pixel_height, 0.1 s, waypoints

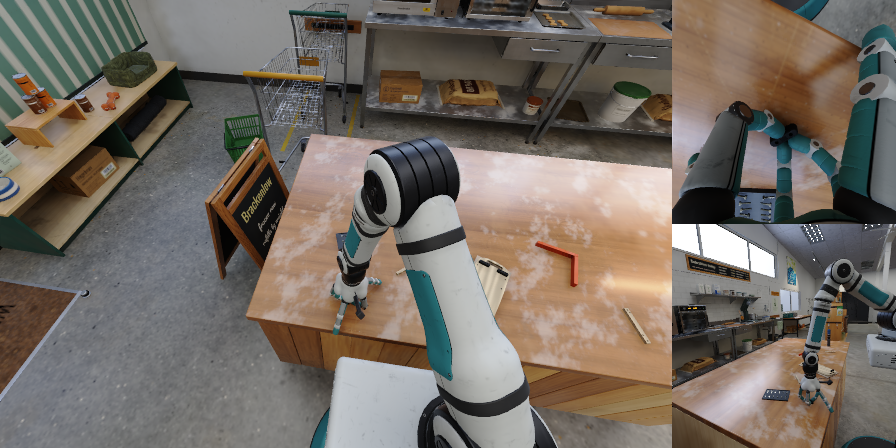R 46 900 399, 0 100 0, -75 0 66, 10, tips 0 -13 132, 109 -35 133, 8 11 132, -8 11 132, -109 -35 133. Base. Camera 900, 0 78 62, 100 0 0

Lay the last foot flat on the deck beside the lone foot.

R349299001500500500490t500503498i491503507m498496498r502498498l507502506 B500501500
